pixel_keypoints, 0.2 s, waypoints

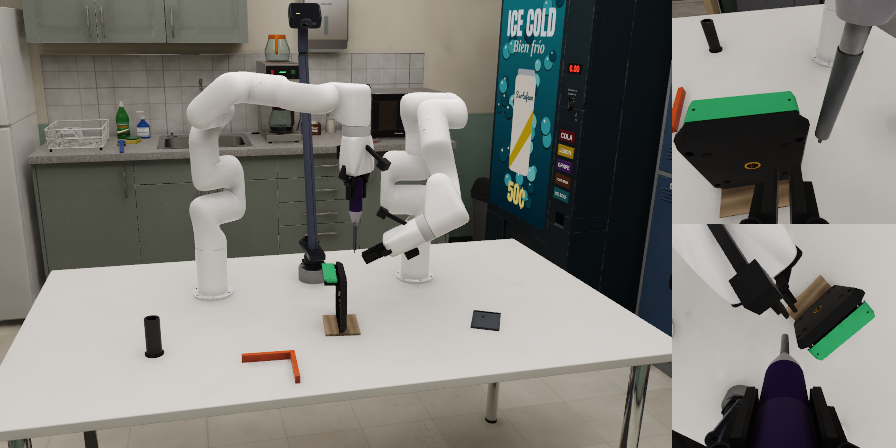R 55 -93 1788, 0 96 28, -64 22 -73, 35. L 99 84 1807, -87 45 20, 7 -29 96, 8. Camera 785, 0 -96 -28

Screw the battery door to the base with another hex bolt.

R505379494507443487503446501 L562508482524536482524543477
